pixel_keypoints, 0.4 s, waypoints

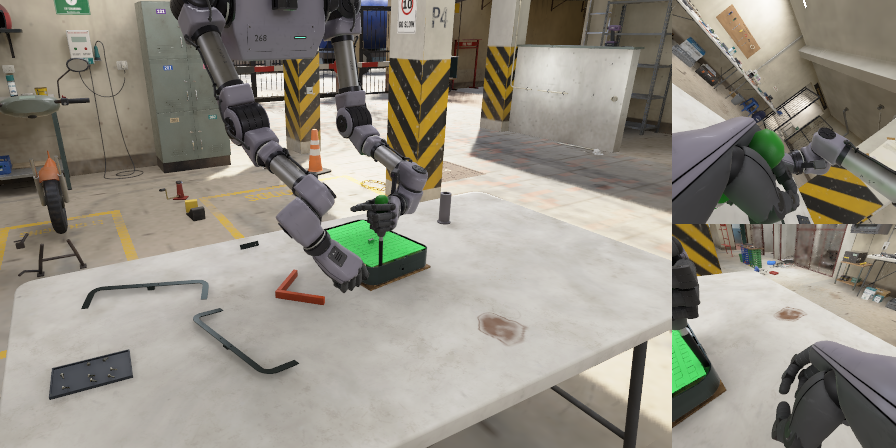R 27 134 1167, 5 61 79, 90 32 -31, 1, tips 15 35 109, 22 58 110, 5 44 74, -11 40 66, -27 38 60. L 58 -33 1216, -93 10 -35, -37 -31 88, 0, tips 13 -25 123, 19 -31 116, 5 -44 77, -11 -39 75, -27 -36 72. Base. Camera 641, -1 -93 -37

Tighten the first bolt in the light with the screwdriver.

R509539500507581499513583501t500500500i500499500m500500500r500499500l500500499 L564472500521477500524481500t505484496i499517485m500501496r500499492l499499487 B500500500
